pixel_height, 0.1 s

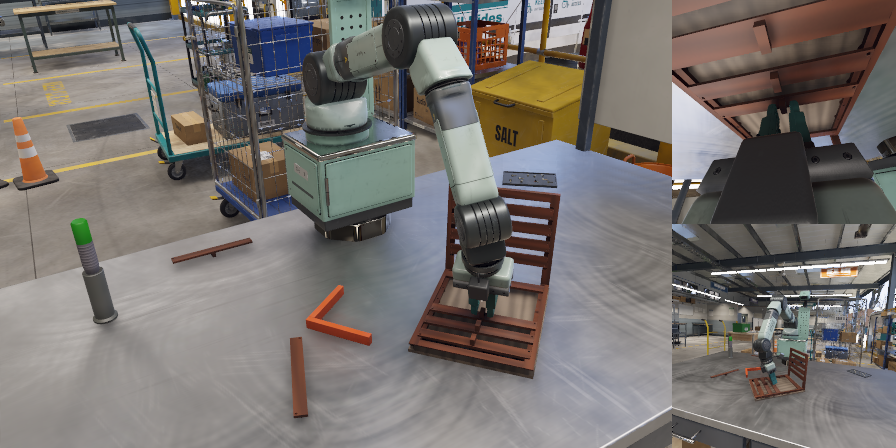R 236 619 880, 13 94 32, -92 -1 40, 18. Camera 656, -3 44 90, 100 6 0

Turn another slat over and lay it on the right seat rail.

R482302045
